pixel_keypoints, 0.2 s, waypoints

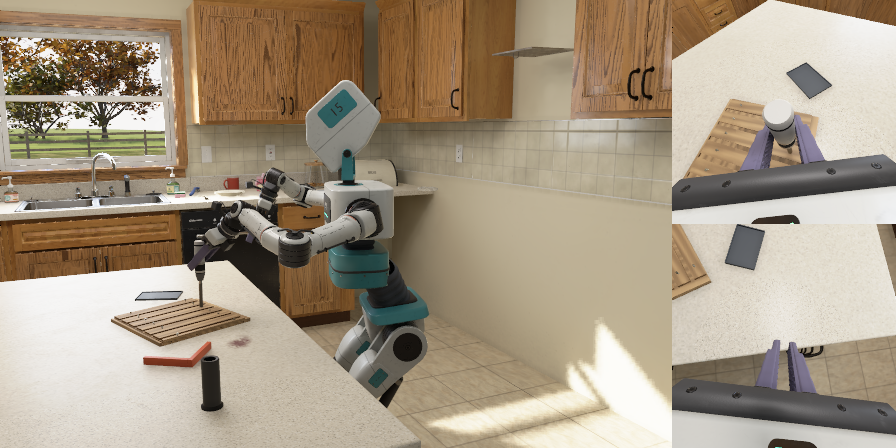R -333 57 2310, -40 91 10, -12 -16 98, 14. L -453 130 1936, -65 65 39, 39 -15 91, 32. Base. Camera 594, -1 -99 -16

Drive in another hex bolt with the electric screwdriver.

R425478500413522500414519500 L381525501362560493358562508 B500500500
